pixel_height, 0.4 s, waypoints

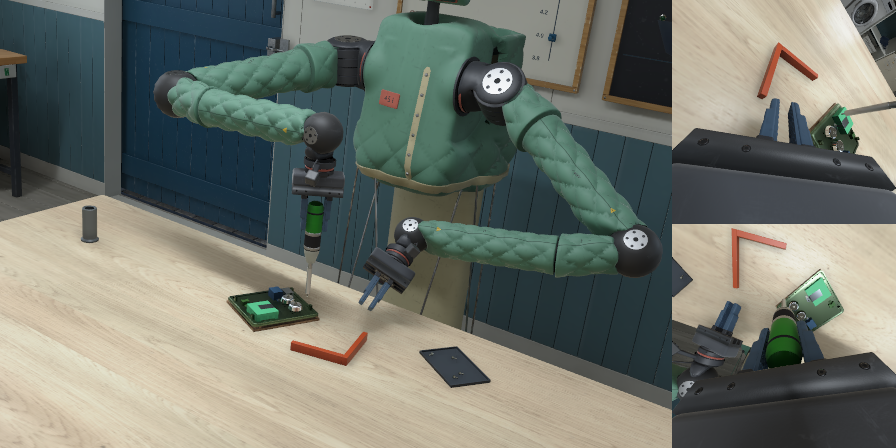R 12 647 1719, 0 100 0, -100 0 -6, 36. L 151 823 1716, -48 57 -66, -87 -42 26, 14. Base. Camera 898, 3 35 94, 100 -9 0

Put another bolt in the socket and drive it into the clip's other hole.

R282222238500506500490 L380309070538467530495 B500500500
